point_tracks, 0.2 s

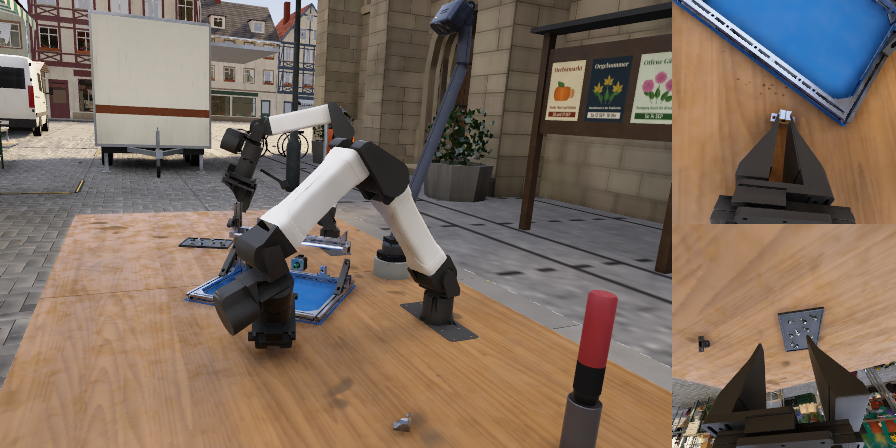R -282 -53 1555, -39 91 17, 6 21 -98, 56. L -123 176 955, -13 61 78, 99 1 15, 12. Camera 408, 5 -98 -21
0: (258.8, 170.8, 1.534)
1: (246.4, 204.1, 1.592)
2: (243.6, 208.5, 1.518)
10: (272.9, 282.2, 0.862)
11: (279.6, 314.4, 0.958)
12: (262.7, 314.6, 0.953)

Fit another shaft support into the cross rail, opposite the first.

0: (258.9, 170.8, 1.534)
1: (246.5, 204.1, 1.592)
2: (243.7, 208.4, 1.518)
10: (272.6, 283.3, 0.862)
11: (277.4, 315.8, 0.957)
12: (263.1, 315.8, 0.953)
